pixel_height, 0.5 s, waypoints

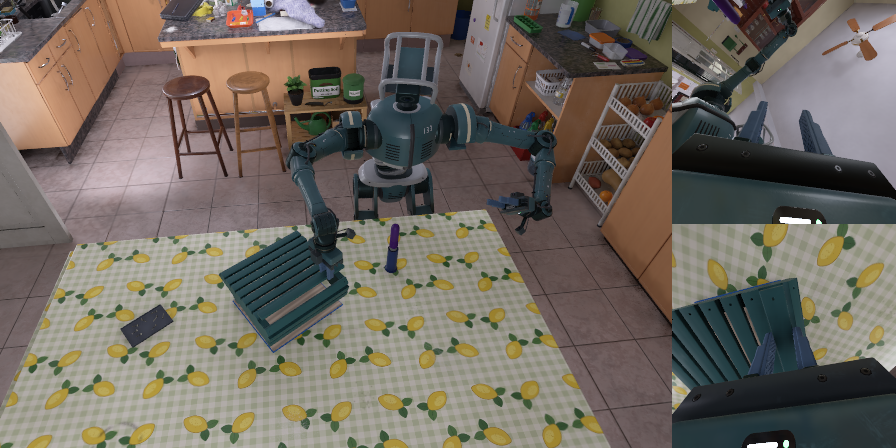R -47 1060 880, 0 100 0, 63 0 -77, 25. L 528 988 1124, -90 -39 -17, 41 -71 -57, 46. Base. Camera 1283, -1 70 72, 100 2 0

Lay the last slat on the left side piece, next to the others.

R327276200500500501475 L495200294 B500500500
